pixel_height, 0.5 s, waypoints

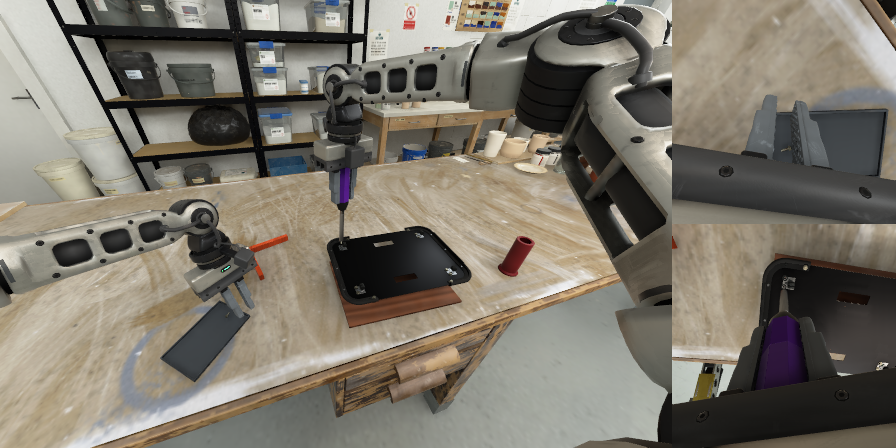R 15 241 454, -1 100 0, 82 1 58, 29. L -192 415 292, 24 96 -16, -63 2 -78, 15. Base. Head -20 35. Camera 483, 0 57 82, 100 0 0

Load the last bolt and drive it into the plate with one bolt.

R342194243500500500472 L232303051519563510500 B500500500 E500500
